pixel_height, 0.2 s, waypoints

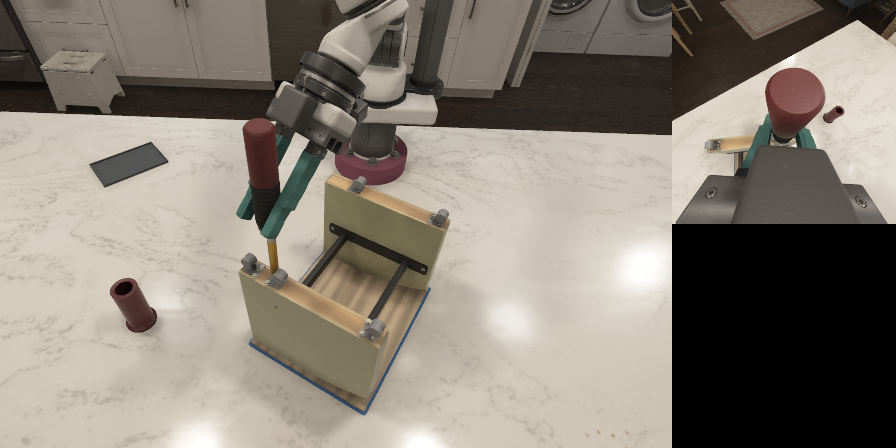R -70 315 309, -45 74 -50, -74 0 67, 29. Camera 610, 3 72 69, 100 -4 0

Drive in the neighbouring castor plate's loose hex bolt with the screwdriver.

R259219291500500500471
